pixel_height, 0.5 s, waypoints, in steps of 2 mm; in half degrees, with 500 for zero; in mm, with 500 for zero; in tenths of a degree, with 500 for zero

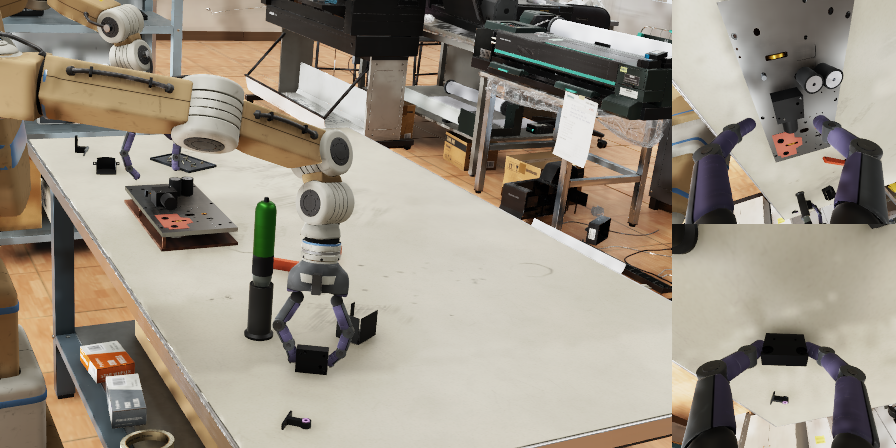R 17 669 1314, -1 98 -19, 100 -1 -7, 40, tips 0 -28 145, 0 28 146. L -336 585 1958, 26 96 -14, 93 -20 31, 68, tips 0 43 146, 0 -42 147. Base. Camera 1457, 3 33 94, 100 -8 0

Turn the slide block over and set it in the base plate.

R316328414507498497485t500523492i500466487 L154167436500500500501t500500500i500500500
